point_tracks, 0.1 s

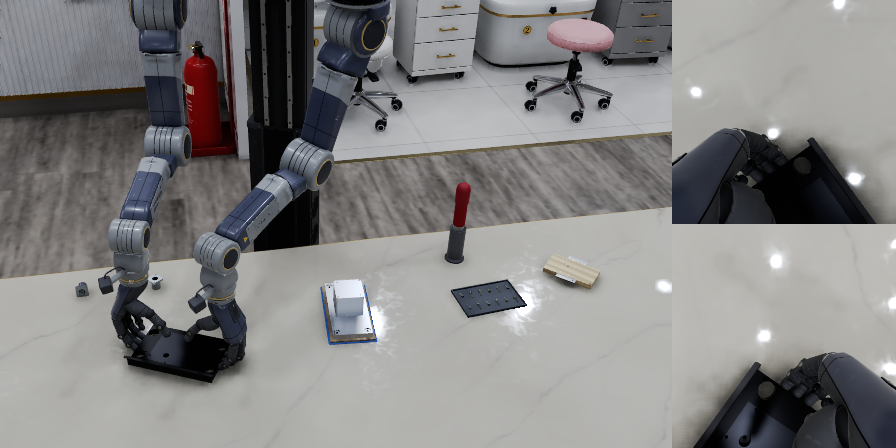R -386 236 1594, 53 79 30, -80 36 47, 73, tips 15 4 125, 21 93 125, 4 93 125, -13 91 122, -27 91 108. L -265 257 1570, -59 59 54, -76 -63 -14, 73, tips 15 -4 124, 21 -92 125, 4 -93 125, -12 -91 122, -27 -90 109. Base. Camera 1149, 2 -82 -57
0: (113.3, 292.7, 1.558)
1: (164.8, 330.1, 1.572)
2: (133.9, 343.3, 1.616)
3: (0.015, 0.004, 0.125)
4: (0.021, 0.093, 0.125)
5: (0.004, 0.093, 0.125)
6: (-0.013, 0.091, 0.122)
7: (-0.027, 0.091, 0.108)
10: (236.1, 317.7, 1.505)
11: (187.3, 334.7, 1.563)
12: (223.2, 362.5, 1.577)
13: (0.015, -0.004, 0.124)
14: (0.021, -0.092, 0.125)
15: (0.004, -0.093, 0.125)
16: (-0.012, -0.091, 0.122)
17: (-0.027, -0.090, 0.109)
base: (0.000, 0.000, 0.000)

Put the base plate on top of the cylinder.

0: (116.7, 294.3, 1.558)
1: (166.7, 331.6, 1.573)
2: (141.5, 343.7, 1.610)
3: (0.015, 0.005, 0.125)
4: (0.020, 0.077, 0.126)
5: (0.004, 0.077, 0.125)
6: (-0.013, 0.086, 0.122)
7: (-0.027, 0.092, 0.108)
10: (232.0, 317.1, 1.507)
11: (184.9, 334.8, 1.565)
12: (214.4, 358.9, 1.577)
14: (0.021, -0.077, 0.126)
15: (0.004, -0.077, 0.125)
16: (-0.012, -0.086, 0.122)
17: (-0.027, -0.092, 0.108)
